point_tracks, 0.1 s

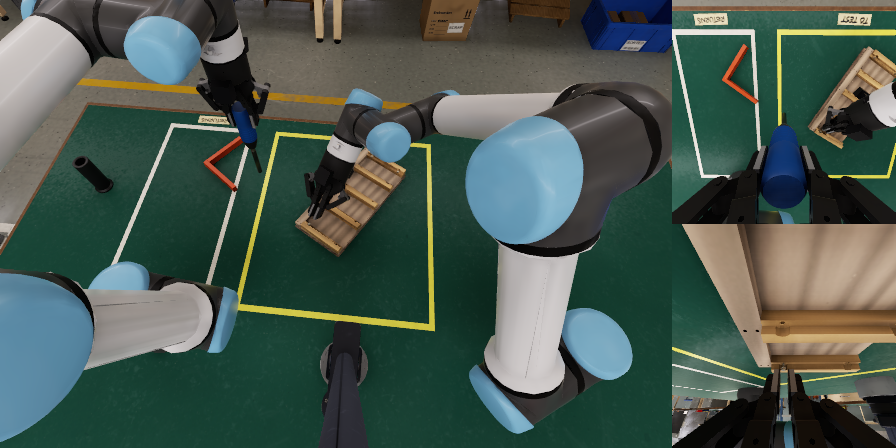R -48 -38 902, -40 82 42, 79 54 -29, 8. L -187 -216 720, 0 46 89, 99 9 -5, 35. Camera 845, 0 -47 -88
0: (335.0, 165.5, 0.852)
1: (311.5, 205.0, 0.906)
2: (320.2, 210.9, 0.898)
10: (225.3, 63.4, 0.614)
11: (255.0, 115.9, 0.719)
12: (228.0, 113.8, 0.722)

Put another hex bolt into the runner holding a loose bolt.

0: (339.6, 158.7, 0.834)
1: (315.9, 199.1, 0.891)
2: (325.1, 205.2, 0.883)
10: (225.6, 62.6, 0.613)
11: (251.3, 115.2, 0.719)
12: (231.6, 113.6, 0.720)
